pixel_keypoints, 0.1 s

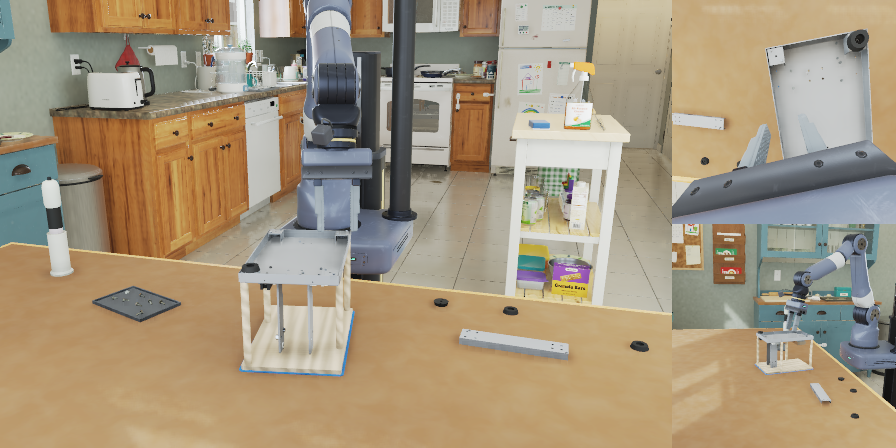R 2 0 1006, 1 100 4, -100 1 -3, 43. Base. Camera 484, 0 -96 -28

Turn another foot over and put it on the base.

R513385527538490530501495512 B500500500
